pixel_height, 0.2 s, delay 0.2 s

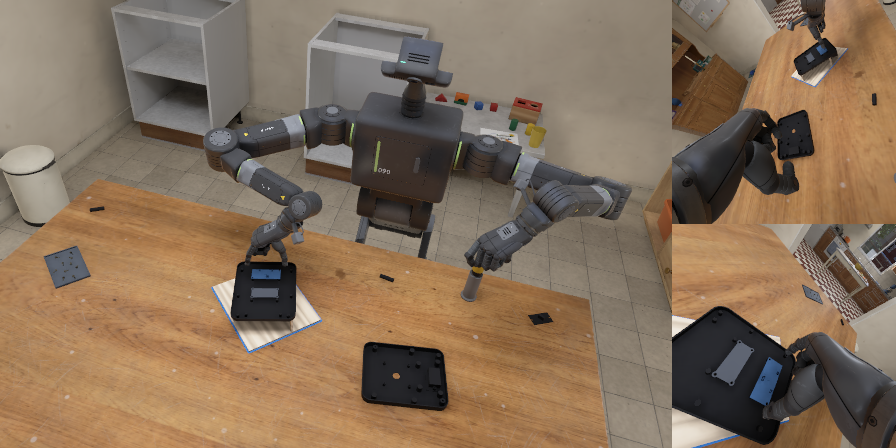R -126 1015 1017, 0 100 0, -100 0 -5, 61, tips 15 -5 124, 15 98 125, 6 43 74, -10 40 66, -21 39 59. L 418 834 860, 0 100 0, 97 0 24, 25, tips 17 -19 107, 16 -74 108, 7 -44 74, -10 -40 66, -22 -39 59. Base. Camera 1126, 5 65 76, 100 -7 0

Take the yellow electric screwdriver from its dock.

R265260116500500500499t500500500i500500500m500500500r500500500l500500500 L485265293500500500501t500500500i500499500m500500500r500500500l500500500 B500500500
